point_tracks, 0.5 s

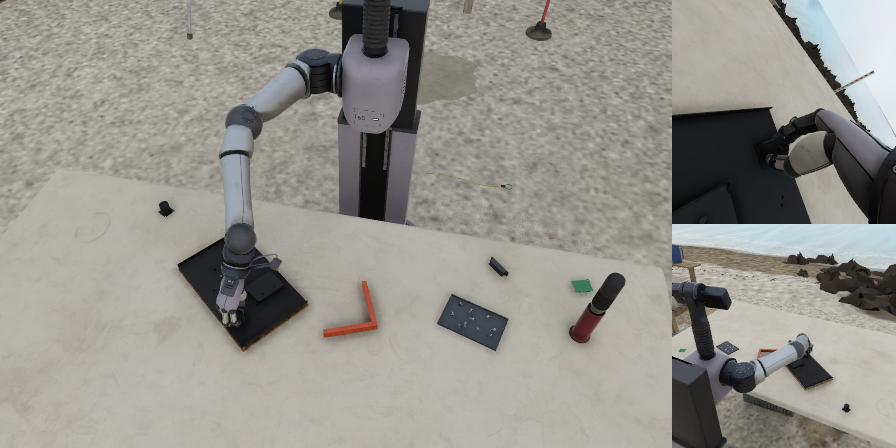R -234 221 1248, 2 66 75, -35 71 -61, 16, tips 12 25 104, 20 53 105, 5 54 105, -8 36 47. Base. Camera 1125, -1 -65 -76
0: (228.4, 287.1, 1.157)
1: (240.5, 309.1, 1.259)
2: (233.5, 321.6, 1.237)
3: (0.012, 0.025, 0.104)
4: (0.020, 0.053, 0.105)
5: (0.005, 0.054, 0.105)
6: (-0.008, 0.036, 0.047)
base: (0.000, 0.000, 0.000)

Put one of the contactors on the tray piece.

0: (228.4, 287.6, 1.158)
1: (240.8, 309.0, 1.260)
2: (233.1, 322.6, 1.236)
3: (0.012, 0.023, 0.104)
4: (0.020, 0.055, 0.105)
5: (0.004, 0.056, 0.105)
6: (-0.008, 0.035, 0.047)
